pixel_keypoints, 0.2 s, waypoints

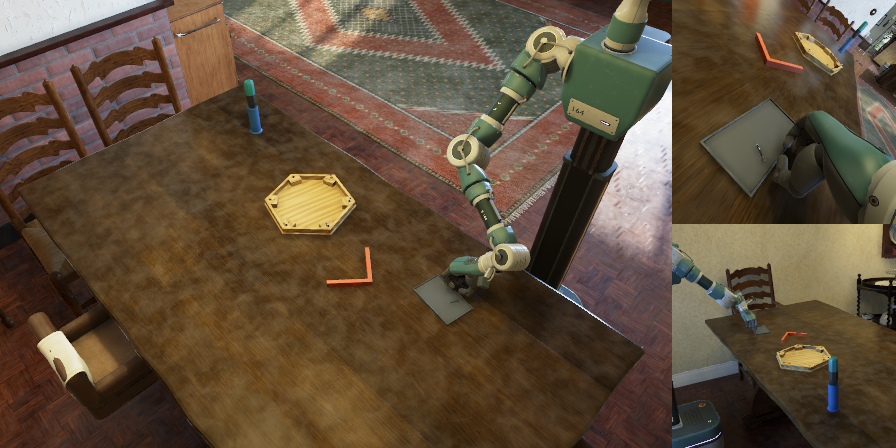R 343 190 1516, -5 75 66, -78 -45 44, 5, tips 18 33 107, 18 61 108, 7 44 74, -10 40 66, -22 40 59. Base. Camera 2011, -2 -69 -72

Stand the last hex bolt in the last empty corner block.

R627559495623607494612599497t500500500i500500500m500500500r500500500l500500500
